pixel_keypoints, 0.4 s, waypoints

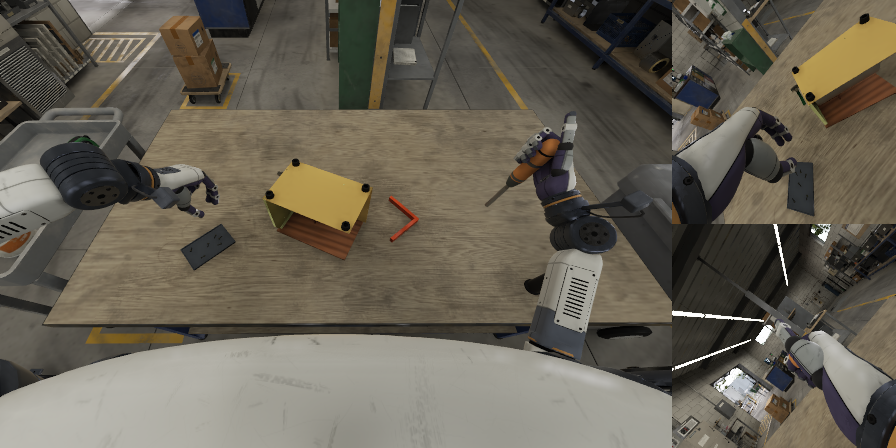R 377 -176 497, -78 -61 14, 63 -74 25, 0, tips 66 95 79, 22 47 82, 5 42 78, -11 39 75, -29 49 77. L -299 -42 555, 0 53 85, -34 80 -50, 26, tips 15 -26 124, 24 -67 126, 7 -67 125, -10 -40 66, -21 -39 59. Base. Head 0 58. Camera 719, 0 -53 -85

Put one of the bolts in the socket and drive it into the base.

R735422498680376499684366499t497501500i500499496m500501495r500501496l500500499 L341415498364481502375462496t500499500i499500500r500500500l500500500 B500500498
